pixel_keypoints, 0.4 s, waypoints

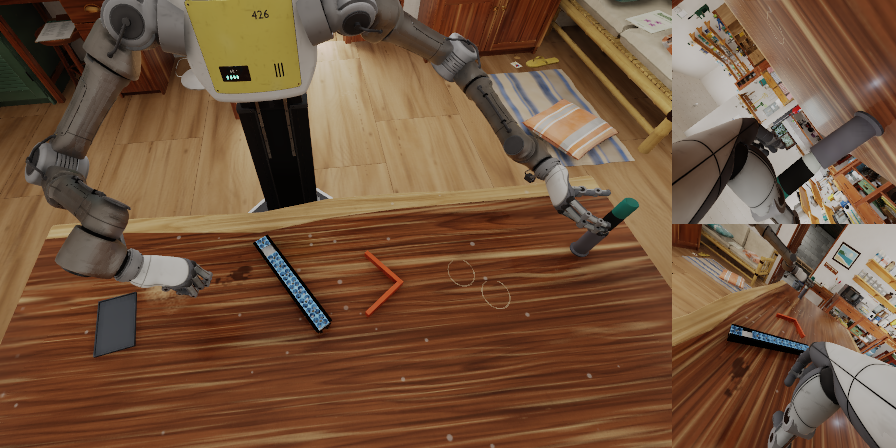R -338 145 810, 2 56 83, 100 -6 2, 23, tips 15 23 122, 17 78 124, 6 47 80, -11 43 71. L 659 -31 867, 89 39 -25, 46 -75 47, 104, tips 9 10 133, 24 -109 136, 6 -113 135, -11 -113 131. Base. Camera 869, -2 -56 -83

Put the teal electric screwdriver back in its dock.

R333555501348592500363590500t500500500i500500500r500500500 L697431483750432483743485482t500499501i500497499m500500500r500500500
